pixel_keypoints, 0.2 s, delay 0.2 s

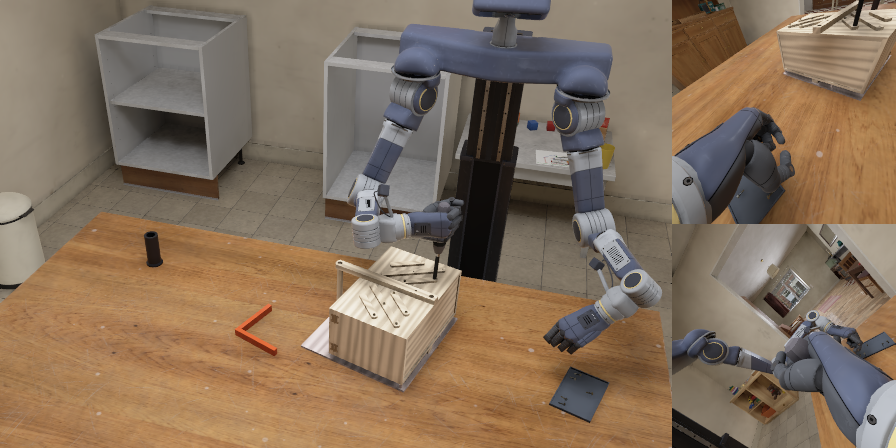R 296 -43 1729, 72 -39 58, 69 29 -66, 0, tips 35 64 103, 20 38 67, 5 37 67, -10 33 63, -22 31 61. L 528 277 1718, -22 57 79, 88 -24 42, 3, tips 18 -34 106, 18 -61 108, 6 -44 74, -10 -40 66, -21 -39 60. Base. Camera 1230, 2 -85 -53

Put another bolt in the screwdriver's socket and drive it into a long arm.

R589504501618473501624476501t499500500i500507492m500507493r499510490l500510486 L742636500722668501713674499t500500500i500500500m500500499r500500500l499500499 B500500500
